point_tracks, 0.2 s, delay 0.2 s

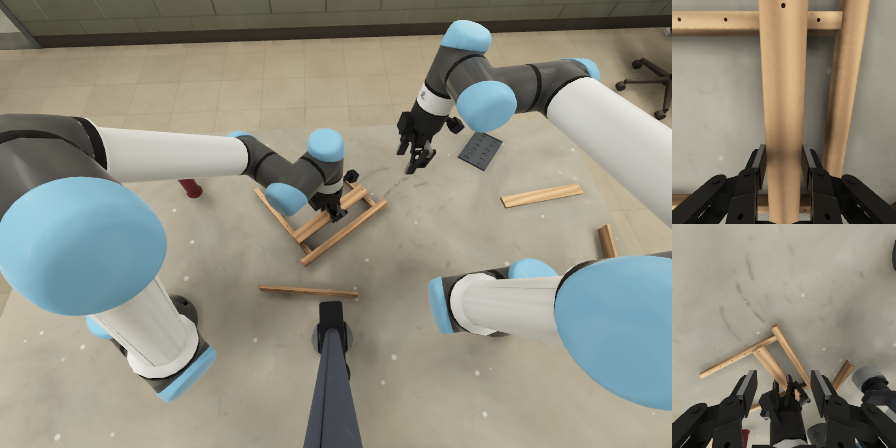R 171 -160 767, -19 56 81, 20 83 -52, 59. L -21 -35 898, 0 45 89, 64 69 -35, 37. Camera 844, 0 -45 -89
0: (426.8, 115.5, 0.670)
1: (400.8, 145.4, 0.787)
2: (411.2, 168.7, 0.746)
10: (326.8, 187.2, 0.791)
11: (334.1, 217.4, 0.888)
12: (321.5, 203.9, 0.908)

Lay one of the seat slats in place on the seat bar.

0: (426.8, 115.6, 0.670)
1: (400.8, 145.5, 0.787)
2: (411.2, 168.8, 0.746)
10: (329.1, 192.1, 0.798)
11: (332.2, 217.1, 0.901)
12: (327.8, 212.3, 0.908)
